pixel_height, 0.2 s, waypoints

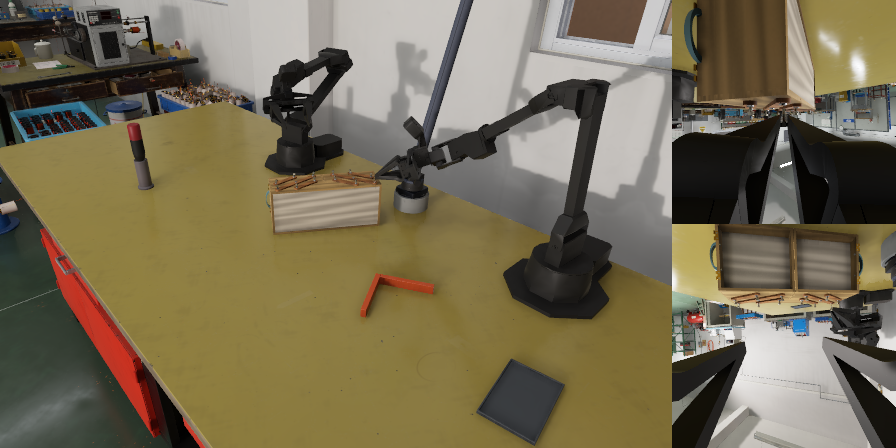R -108 442 1325, 32 32 -89, 94 2 35, 66. L 115 513 1136, -91 38 13, -17 -8 -98, 6. Camera 664, 0 50 86, 100 -1 0

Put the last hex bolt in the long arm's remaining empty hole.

R296122222500500499500 L377175146500500500494
